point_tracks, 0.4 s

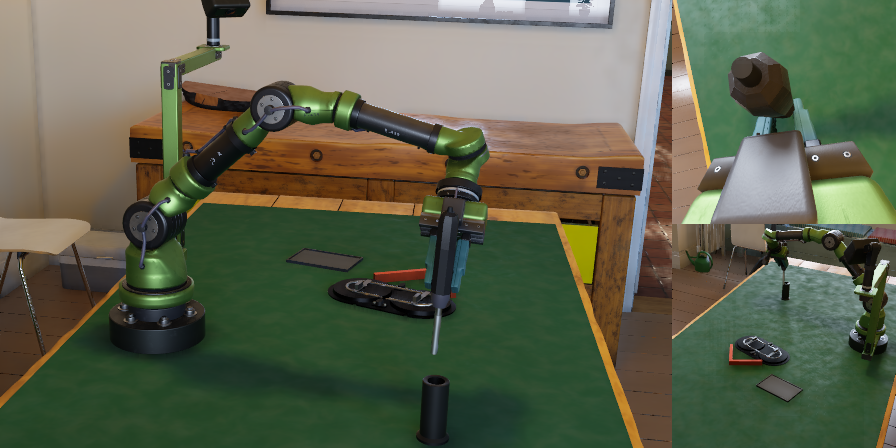R 156 83 1384, -21 91 -36, -97 -14 21, 28. Camera 1449, 3 -96 -29
0: (455.3, 205.3, 1.427)
1: (457.9, 282.1, 1.379)
2: (425.6, 277.1, 1.390)

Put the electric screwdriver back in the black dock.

0: (460.2, 217.1, 1.374)
1: (449.4, 294.8, 1.328)
2: (435.6, 292.6, 1.335)
